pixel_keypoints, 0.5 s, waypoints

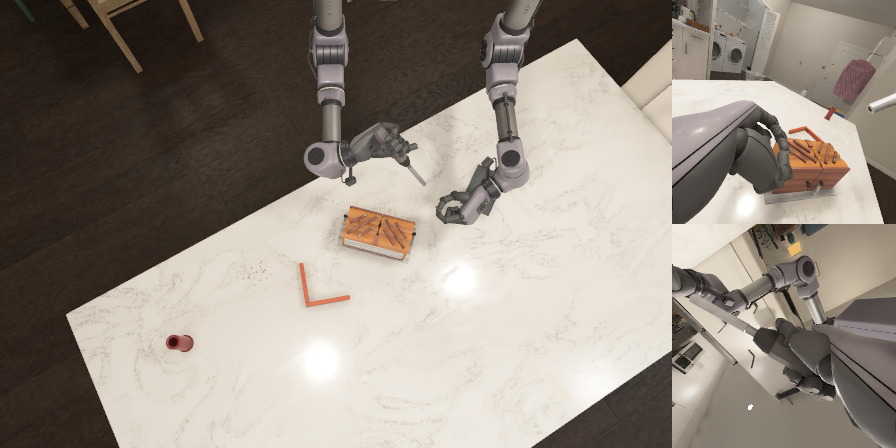R 169 -158 1028, 70 38 -61, 59 -78 19, 0, tips 63 97 78, 20 33 77, 5 29 63, -10 28 60, -27 40 71. L 275 -39 1245, -84 3 54, 19 -92 35, 0, tips 16 -41 108, 21 -52 109, 5 -44 67, -12 -41 60, -27 -39 54. Base. Camera 1358, 0 -29 -96

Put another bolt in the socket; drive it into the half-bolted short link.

R534374499571400499576390499t502498502i500501496m500501496r500501497l500500499 L642476506596474488595485490t501497499i500504497m500500501r500500500l500500500 B500500500
